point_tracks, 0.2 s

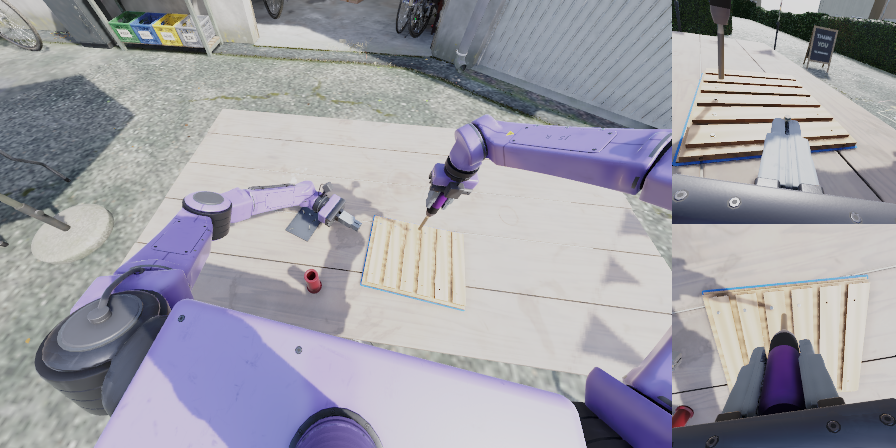R 281 -59 624, 0 50 86, 99 13 -8, 31. L 67 6 729, 83 53 -17, -54 72 -42, 2. Base. Camera 1468, 0 -51 -86
0: (455.9, 171.3, 0.520)
1: (426.5, 200.5, 0.626)
2: (445.1, 202.8, 0.622)
10: (325.2, 205.9, 0.749)
11: (354.0, 227.2, 0.724)
12: (357.4, 222.3, 0.733)
base: (0.000, 0.000, 0.000)

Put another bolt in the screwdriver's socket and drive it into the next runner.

0: (433.7, 165.6, 0.501)
1: (409.1, 197.0, 0.606)
2: (424.5, 198.9, 0.603)
10: (325.1, 205.9, 0.750)
11: (354.0, 227.0, 0.725)
12: (357.1, 222.5, 0.734)
